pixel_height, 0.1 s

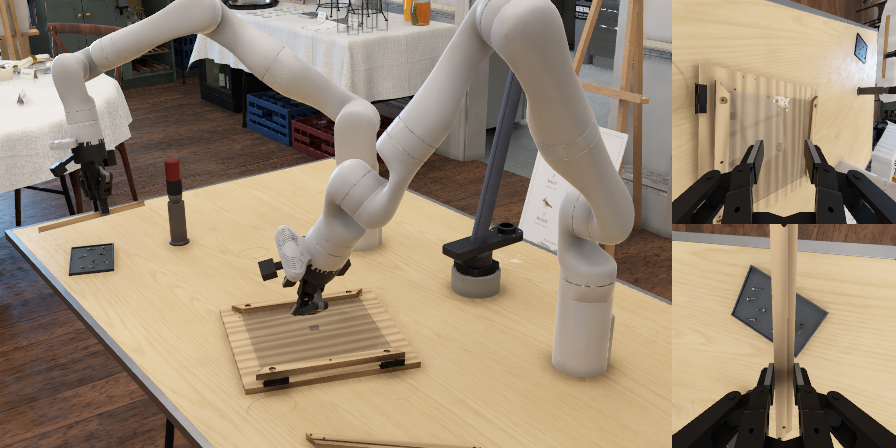R -550 714 1909, 14 97 -20, -67 24 70, 19. L -80 674 1360, -36 76 53, -27 -63 73, 46. Camera 821, -1 37 93, 100 2 0

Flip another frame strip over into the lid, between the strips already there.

R097208115491501494481 L291285158524496511500
